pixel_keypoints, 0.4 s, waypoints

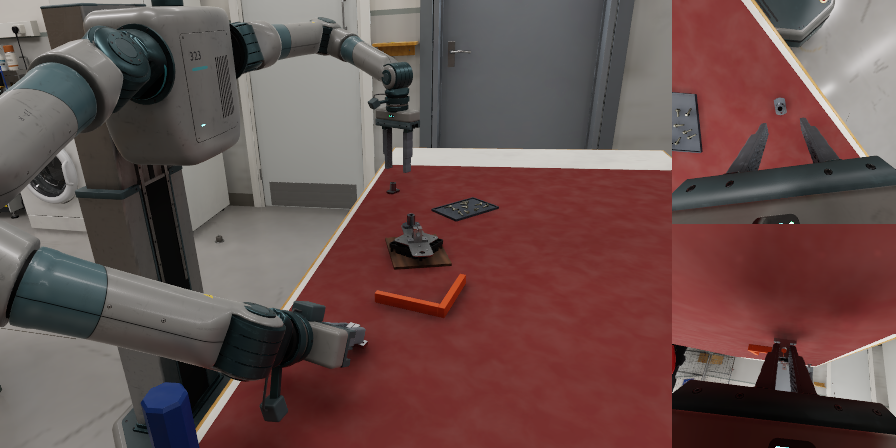R 22 171 787, 47 15 87, -86 -15 49, 18. L 183 -171 1489, 6 92 38, -68 -24 69, 60. Base. Camera 488, -6 -92 -38

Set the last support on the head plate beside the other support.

R474666501519664506508660495 L560352500550409500571416500 B500500500
